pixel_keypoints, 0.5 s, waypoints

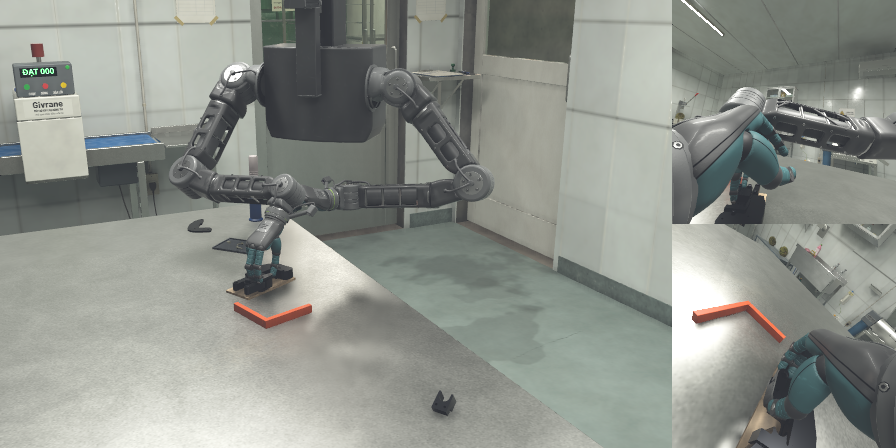R -178 127 1785, -4 97 25, -57 19 -80, 43, tips 16 17 124, 24 77 125, 6 73 125, -10 43 56. L -158 -43 1928, -89 46 -3, 17 40 90, 9, tips 15 -30 124, 15 -64 125, 7 -43 74, -10 -41 66. Base. Camera 700, -1 -95 -30

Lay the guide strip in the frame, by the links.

R429503500435568497422574503t501510499i499494500m500496499r500500500 L480445500442479502440471498t500500500i499500500m500500500r500500500 B500500500
